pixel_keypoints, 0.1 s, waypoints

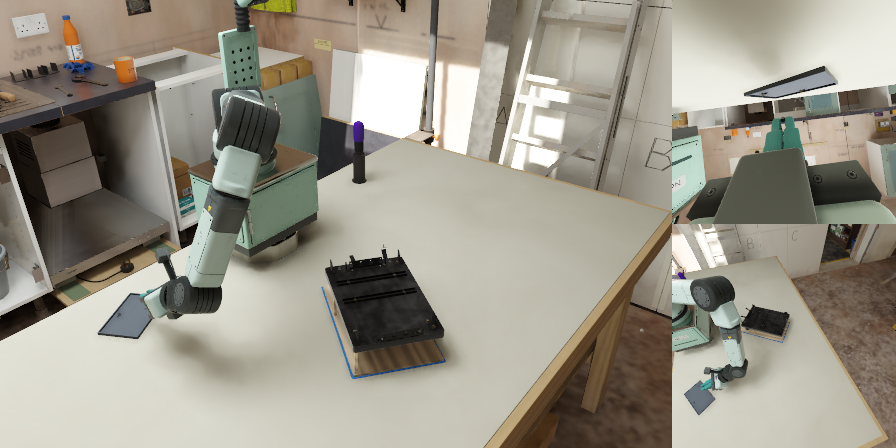R -407 161 1286, -65 12 75, -65 43 -62, 6. Camera 838, -3 -87 -50

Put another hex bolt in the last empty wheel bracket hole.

R359590489340598490333605493
